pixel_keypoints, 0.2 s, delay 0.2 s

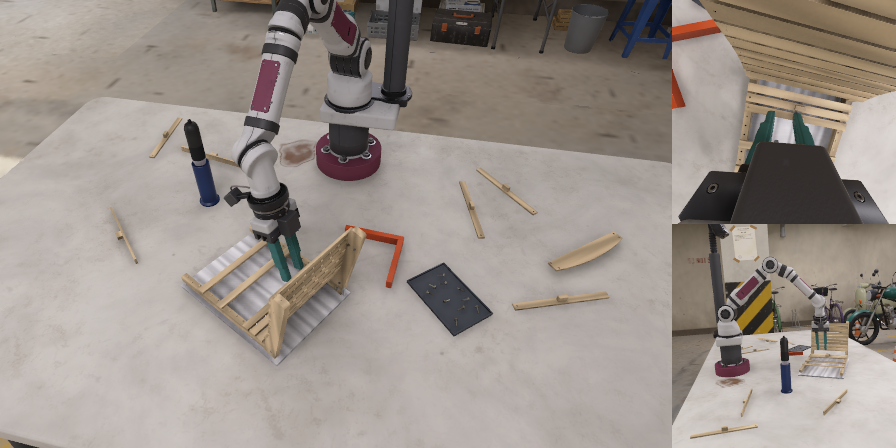R -82 84 882, 19 79 59, -54 58 -61, 26. Camera 765, -1 -71 -70

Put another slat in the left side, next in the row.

R485452517497511531492539522
